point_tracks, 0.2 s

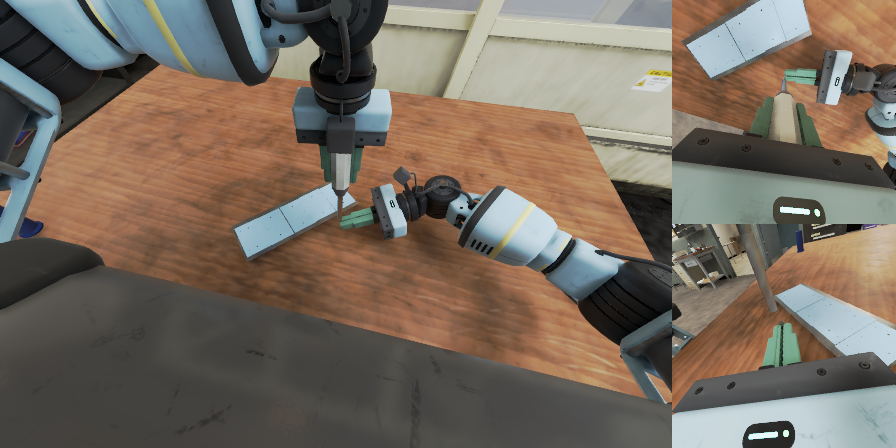R 21 -3 500, -96 25 12, -15 -84 52, 2. L 8 -81 359, 0 53 85, 100 5 -3, 30. Base. Camera 1246, 0 -53 -85
0: (397.7, 207.5, 0.485)
1: (345.1, 225.7, 0.494)
2: (343.4, 217.6, 0.505)
10: (341.4, 97.2, 0.258)
11: (355.2, 173.0, 0.359)
12: (324.3, 171.7, 0.360)
base: (0.000, 0.000, 0.000)

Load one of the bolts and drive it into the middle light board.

0: (398.4, 205.7, 0.472)
1: (344.3, 224.2, 0.482)
2: (342.7, 216.4, 0.493)
10: (341.5, 96.7, 0.257)
11: (350.5, 172.6, 0.358)
12: (329.0, 171.7, 0.359)
